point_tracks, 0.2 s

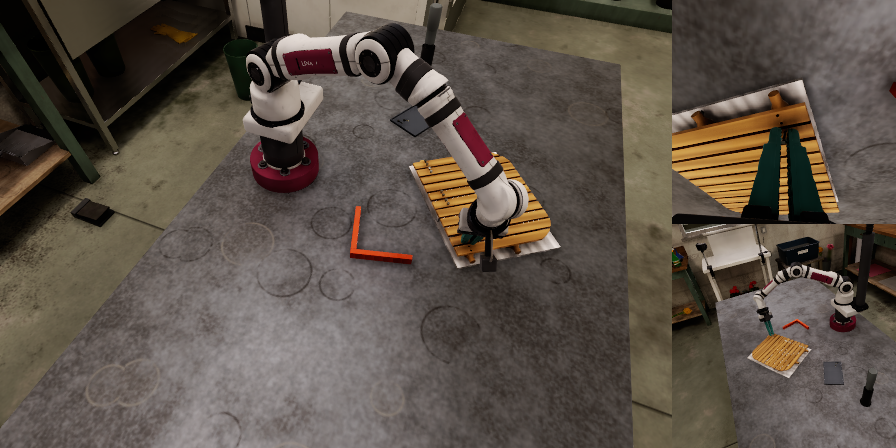R 278 31 849, 11 28 95, -98 -13 15, 6. Camera 745, 0 -61 -79
0: (481.8, 221.9, 0.734)
1: (474.6, 238.8, 0.847)
2: (461.9, 237.1, 0.851)

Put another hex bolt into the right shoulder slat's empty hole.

0: (481.2, 222.4, 0.735)
1: (472.7, 239.0, 0.848)
2: (462.8, 237.7, 0.851)
